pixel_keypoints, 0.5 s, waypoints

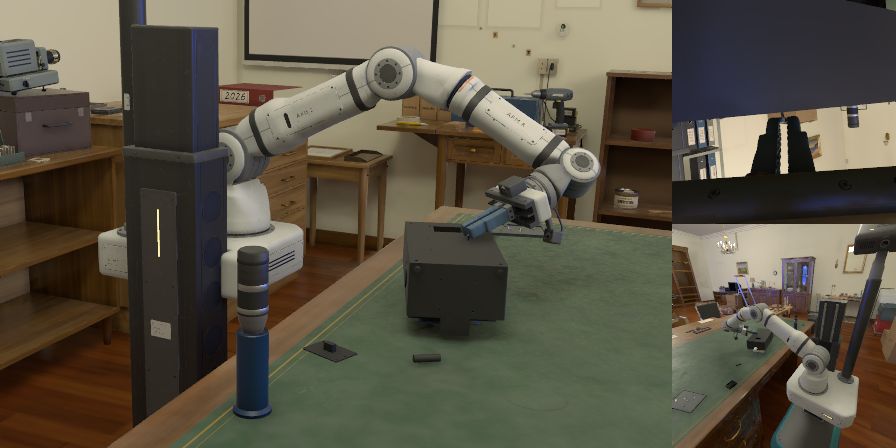R 225 8 1362, -85 43 -30, 43 22 -88, 6. Base. Camera 461, 3 -97 -24

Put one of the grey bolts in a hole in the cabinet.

R691461500628503505642512495 B500500500
